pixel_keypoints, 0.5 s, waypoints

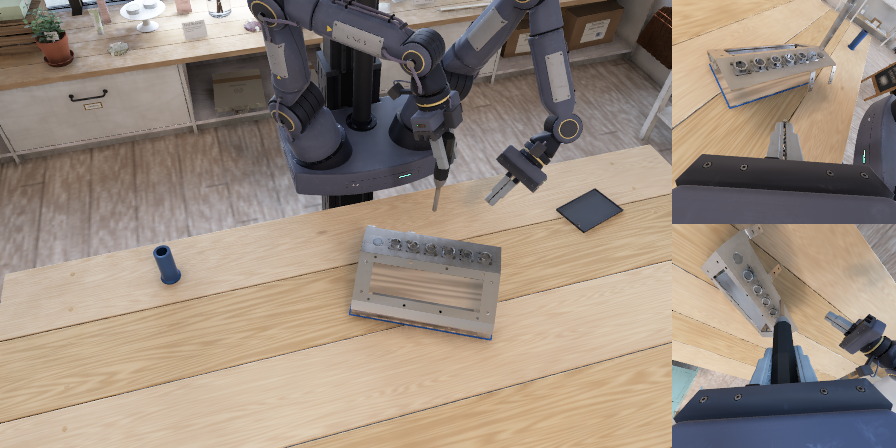R 223 -133 1128, 31 78 54, 58 -61 54, 28. L 366 -58 1321, -65 72 24, -66 -69 30, 2. Base. Camera 1092, -1 -67 -75

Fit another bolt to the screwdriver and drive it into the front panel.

R597318500608403507613394494 L653436510609472474613479472 B500500500
